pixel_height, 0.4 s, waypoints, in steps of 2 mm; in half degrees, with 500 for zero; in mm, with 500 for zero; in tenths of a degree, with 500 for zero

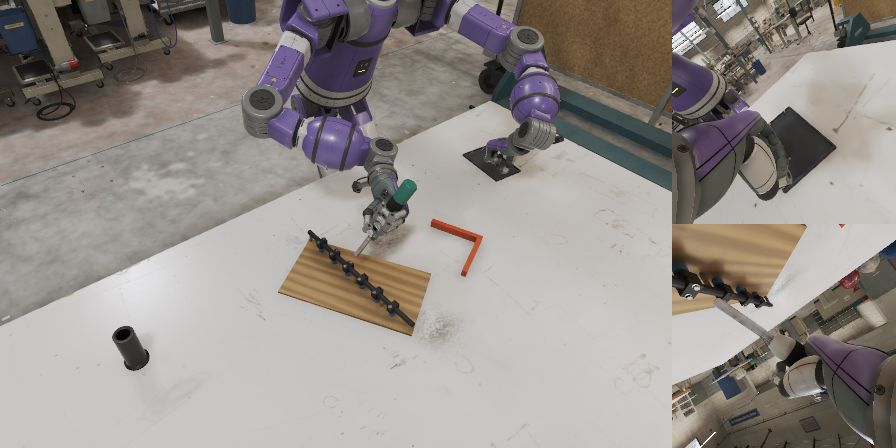R 68 635 652, -54 -21 -81, 72 37 -58, 0, tips 35 64 103, 19 38 68, 5 37 67, -10 34 60. L 473 819 1084, 0 100 2, 33 2 -94, 0, tips 18 -41 106, 19 -53 108, 7 -44 64, -10 -41 58. Base. Camera 1596, 0 69 72, 100 -1 0

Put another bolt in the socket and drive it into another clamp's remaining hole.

R368227481500500499500t499501499i501508489m500508493r499509492 L497168390t501495498i501505497m500499498r500499499 B500500500
